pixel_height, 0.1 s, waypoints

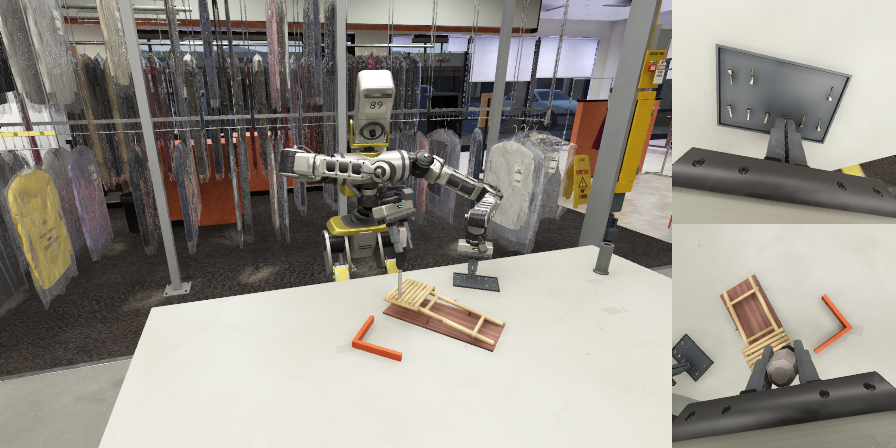R 176 399 927, 25 92 -30, -78 1 -63, 27. L 467 615 1169, 0 100 0, -95 0 32, 2. Base. Camera 630, -1 34 94, 100 2 0

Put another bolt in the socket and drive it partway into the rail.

R402246228501500501473 L471274013500501499501 B500500500
